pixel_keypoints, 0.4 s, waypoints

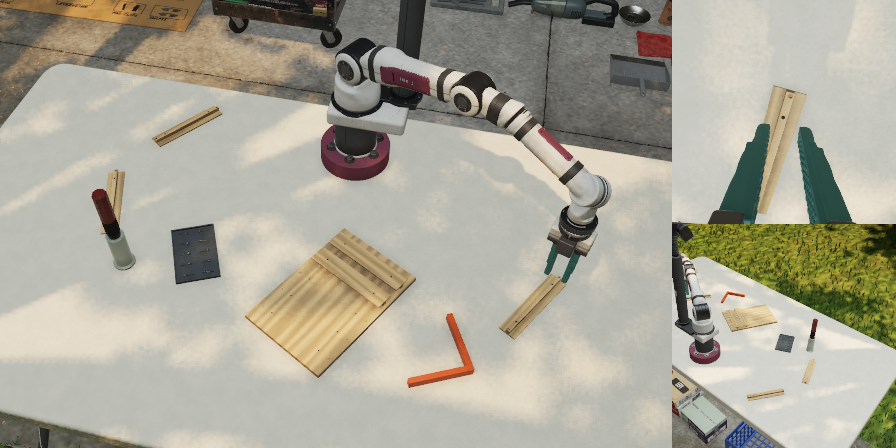R 460 101 1450, -1 66 75, 83 42 -37, 26. Camera 1241, 1 -63 -77

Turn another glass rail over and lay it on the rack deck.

R734522512709566514728583511
